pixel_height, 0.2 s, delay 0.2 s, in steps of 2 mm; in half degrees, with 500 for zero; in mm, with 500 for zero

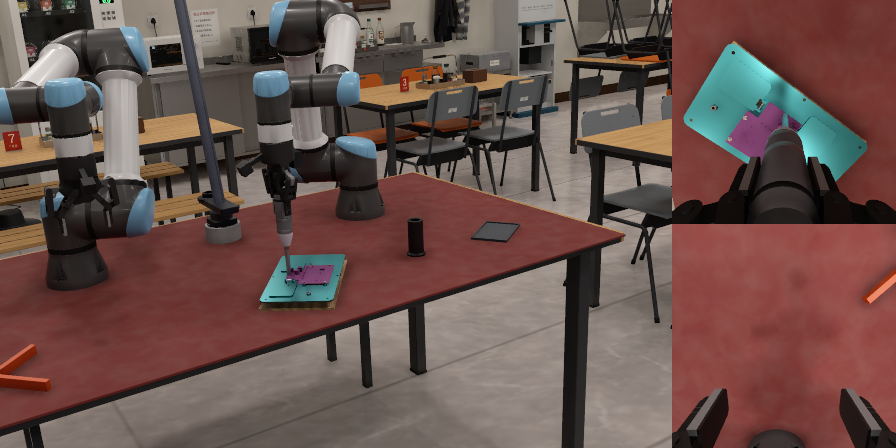R -547 441 1509, -1 100 0, -86 -1 -51, 81. L -152 468 1658, 0 100 -1, -51 1 86, 36. Camera 1427, -2 30 95, 100 6 0

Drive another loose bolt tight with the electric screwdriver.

R085224493 L281206478501500500464
